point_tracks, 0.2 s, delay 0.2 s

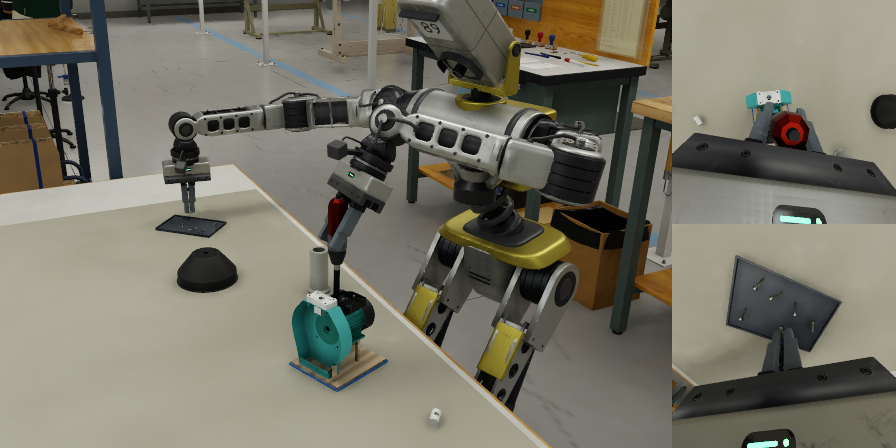R -367 -42 1887, 0 92 39, -96 10 -26, 3. L -7 23 1239, -47 88 10, -46 -34 82, 30. Base. Camera 724, 1 -93 -38
0: (184.9, 160.5, 1.841)
1: (192.9, 205.9, 1.890)
2: (183.8, 206.8, 1.884)
10: (365.2, 172.0, 1.227)
11: (324.0, 231.5, 1.259)
12: (337.9, 242.3, 1.218)
base: (0.000, 0.000, 0.000)

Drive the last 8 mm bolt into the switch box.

0: (187.1, 161.1, 1.809)
1: (197.5, 208.3, 1.850)
2: (187.1, 209.6, 1.843)
10: (364.4, 165.5, 1.224)
11: (324.6, 226.3, 1.253)
12: (335.7, 234.9, 1.220)
